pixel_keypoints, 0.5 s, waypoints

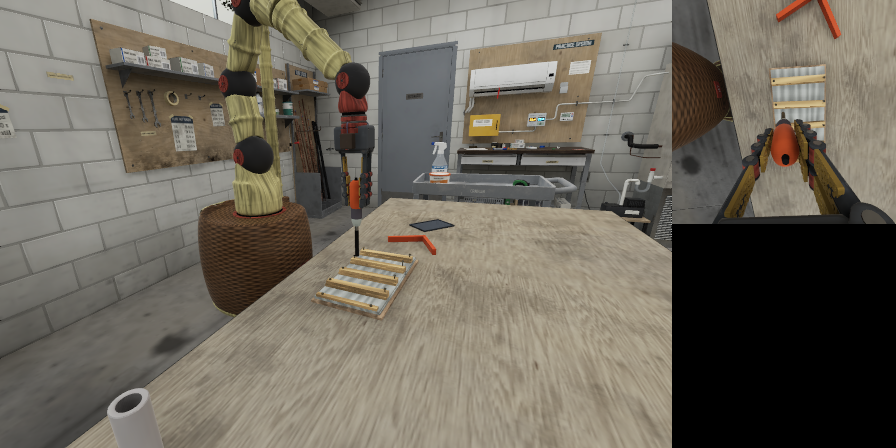R 53 -68 789, 5 96 29, 87 10 -48, 33. Base. Camera 1141, -3 -95 -29

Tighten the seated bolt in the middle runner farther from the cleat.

R544390455536463454552465459
